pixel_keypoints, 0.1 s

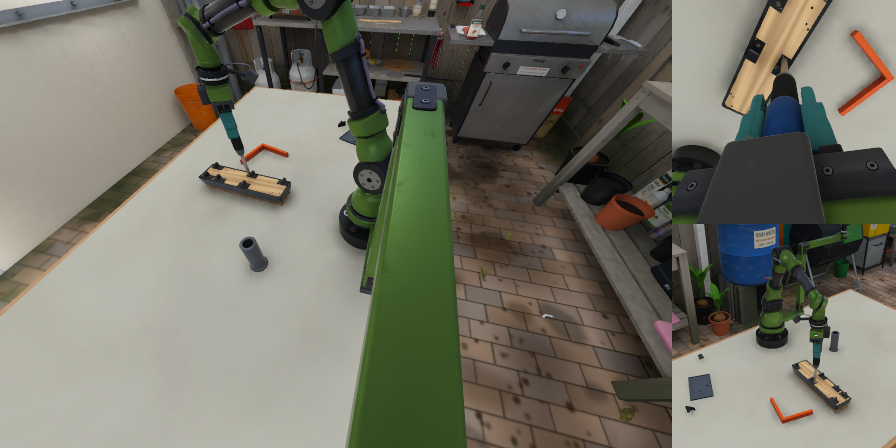R -296 -267 636, -5 63 77, -40 -72 57, 35. Camera 540, 0 -62 -78

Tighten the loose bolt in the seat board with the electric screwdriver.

R381290505396362520395358489
